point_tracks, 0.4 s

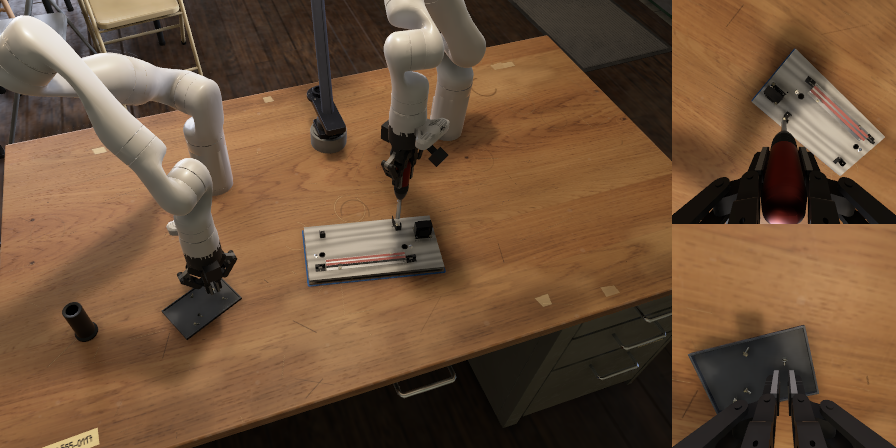R -269 131 1265, 0 64 77, 87 -38 32, 8. L 147 -110 1271, 3 65 76, -66 58 -47, 32. Camera 1109, 0 -63 -77
0: (201.7, 249.9, 1.172)
1: (205.4, 285.7, 1.260)
2: (217.5, 280.3, 1.269)
10: (405.7, 130.6, 1.179)
11: (394.8, 179.2, 1.258)
12: (409.3, 166.3, 1.283)

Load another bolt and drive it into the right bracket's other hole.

0: (202.7, 253.2, 1.181)
1: (206.1, 288.7, 1.269)
2: (218.5, 283.1, 1.278)
10: (405.7, 130.3, 1.178)
11: (399.3, 174.9, 1.265)
12: (404.9, 170.0, 1.275)
